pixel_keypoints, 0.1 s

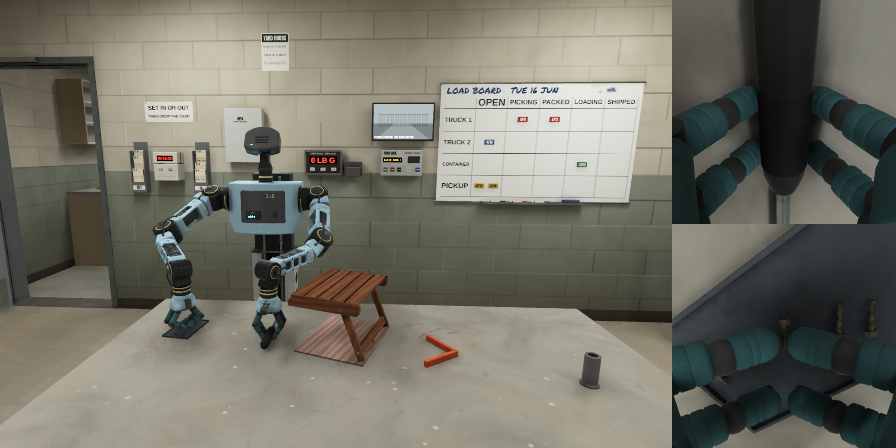R -533 372 1405, 0 98 18, 71 -13 70, 3, tips 19 -10 109, 19 10 109, -19 10 109, -19 -10 109. L -225 371 1353, 0 98 18, -100 -1 5, 23, tips 19 20 130, 19 -19 130, -19 -19 130, -19 20 130. Base. Camera 625, 0 -98 -18

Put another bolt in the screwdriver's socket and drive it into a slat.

R347607500345658497353653503t500500500i500500500m500500499r500500500 L432611500429661500438661500t500478492i500535479m500536477r500463477 B500500500
